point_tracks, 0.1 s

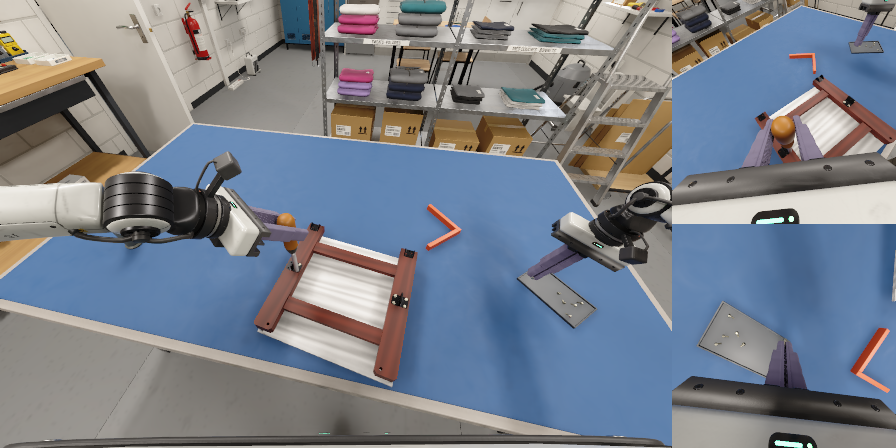R 506 123 610, -20 62 76, -78 -57 25, 2. L -85 9 492, 54 12 83, 65 57 -50, 35. Base. Camera 585, 0 -66 -75
0: (581.1, 245.5, 0.520)
1: (539.1, 274.3, 0.607)
2: (530.5, 269.0, 0.613)
10: (243.2, 219.8, 0.392)
11: (301.3, 235.3, 0.478)
12: (286.1, 219.7, 0.506)
base: (0.000, 0.000, 0.000)

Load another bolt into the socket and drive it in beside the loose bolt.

0: (571.9, 247.7, 0.515)
1: (523.2, 275.9, 0.598)
2: (516.5, 269.6, 0.603)
10: (244.1, 222.1, 0.396)
11: (296.6, 231.9, 0.491)
12: (291.1, 226.2, 0.501)
